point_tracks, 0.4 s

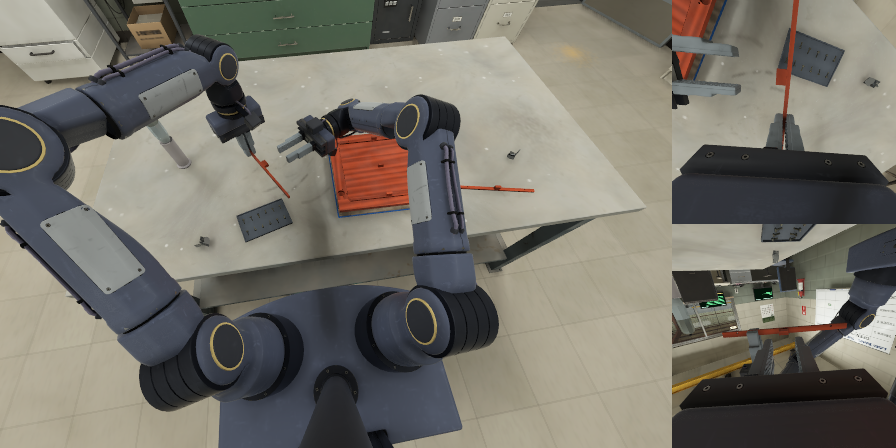R -129 -186 666, -78 56 -29, 63 69 -35, 32. L -224 -192 659, 0 46 89, -78 56 -29, 4. Base. Camera 689, 0 -45 -89
0: (321.9, 130.7, 0.701)
1: (280.0, 145.9, 0.675)
2: (291.1, 157.7, 0.657)
10: (231.6, 109.0, 0.552)
11: (244.0, 151.0, 0.655)
12: (252.1, 146.6, 0.662)
base: (0.000, 0.000, 0.000)

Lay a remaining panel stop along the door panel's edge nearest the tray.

0: (311.4, 134.9, 0.690)
1: (268.6, 150.7, 0.664)
2: (279.7, 162.8, 0.646)
10: (231.5, 109.0, 0.552)
11: (244.6, 150.6, 0.656)
12: (251.4, 147.0, 0.662)
